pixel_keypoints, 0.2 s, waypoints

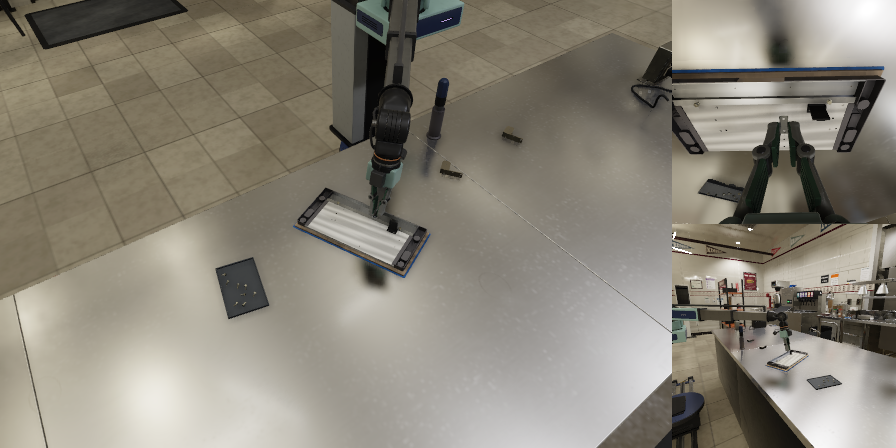R 105 -40 1126, -9 78 62, 87 37 -33, 10. Base. Camera 1647, -1 -67 -74

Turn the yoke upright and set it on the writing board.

R537436474526494475533499477
